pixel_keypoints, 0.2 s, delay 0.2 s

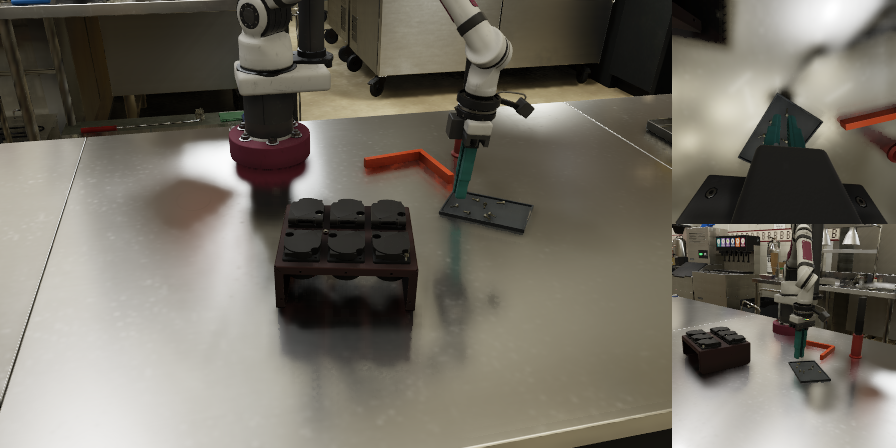R 217 -61 1068, -8 85 52, -4 -52 85, 9. Camera 531, 1 -86 -51

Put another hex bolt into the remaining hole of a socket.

R637361514626462509621449513
